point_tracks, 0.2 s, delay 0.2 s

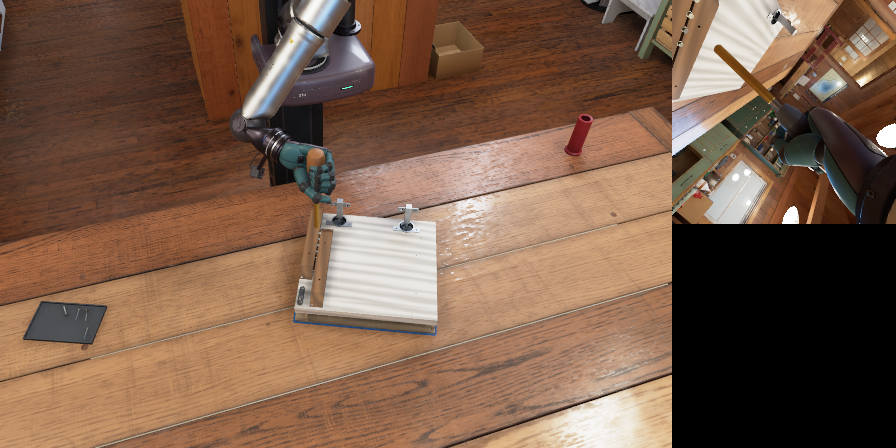R -22 -50 1160, 30 74 -60, 92 -6 39, 0, tips 35 63 103, 20 37 69, 5 35 71, -9 28 70, -21 27 69. Base. Camera 1087, 1 -68 -74
0: (307.4, 156.6, 1.232)
1: (319.1, 198.0, 1.156)
2: (328.5, 197.6, 1.164)
3: (0.035, 0.063, 0.103)
4: (0.020, 0.037, 0.069)
5: (0.005, 0.035, 0.071)
6: (-0.009, 0.028, 0.070)
7: (-0.021, 0.027, 0.069)
base: (0.000, 0.000, 0.000)

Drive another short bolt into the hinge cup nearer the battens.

0: (309.5, 164.1, 1.273)
1: (321.1, 204.8, 1.198)
2: (330.1, 204.3, 1.206)
3: (0.034, 0.065, 0.102)
4: (0.021, 0.045, 0.058)
5: (0.004, 0.042, 0.056)
6: (-0.011, 0.042, 0.050)
7: (-0.023, 0.040, 0.047)
